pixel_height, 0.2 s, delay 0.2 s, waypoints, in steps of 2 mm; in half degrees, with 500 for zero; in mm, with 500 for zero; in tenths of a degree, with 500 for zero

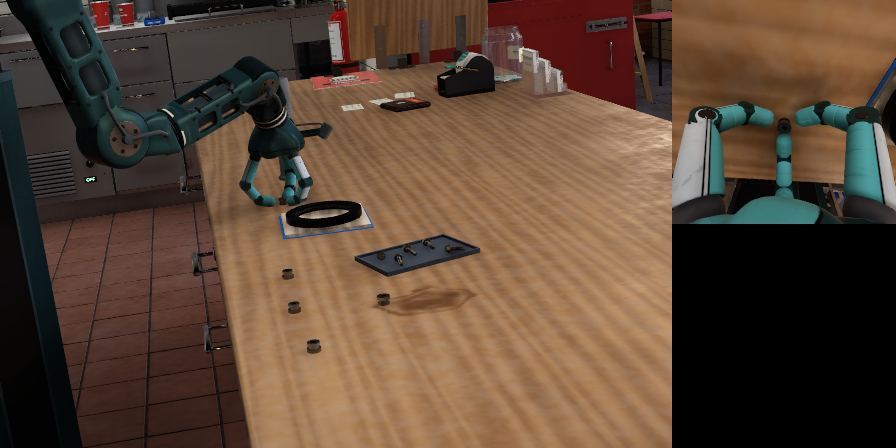R -139 436 1742, 0 100 0, -25 0 -97, 28, tips 0 -22 136, 20 11 136, -19 11 136. Base. Camera 1194, -3 27 96, 99 11 0

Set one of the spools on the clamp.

R283205379500500500492t500505500i496498500m504498500 B500500500
